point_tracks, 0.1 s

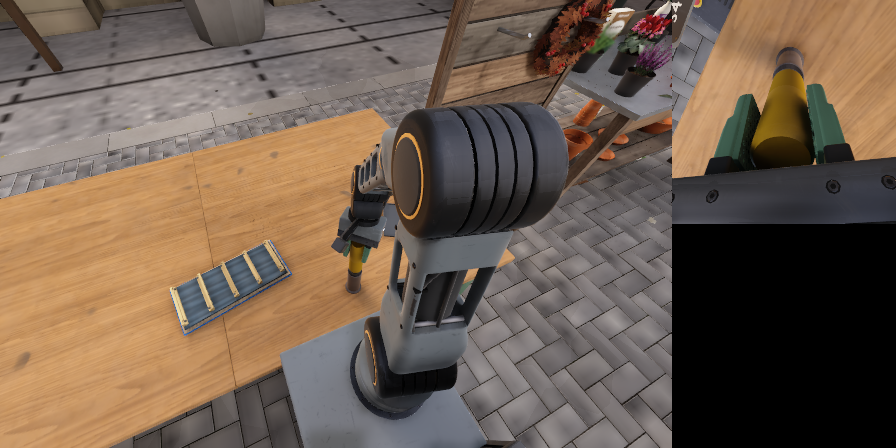R 51 66 666, -10 78 62, -93 -29 23, 36. Base. Camera 774, 0 -61 -79
0: (364.0, 210.2, 0.592)
1: (367.0, 254.0, 0.660)
2: (345.2, 246.7, 0.673)
base: (0.000, 0.000, 0.000)

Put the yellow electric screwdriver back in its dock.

0: (364.1, 210.1, 0.592)
1: (371.8, 255.6, 0.657)
2: (340.6, 245.1, 0.675)
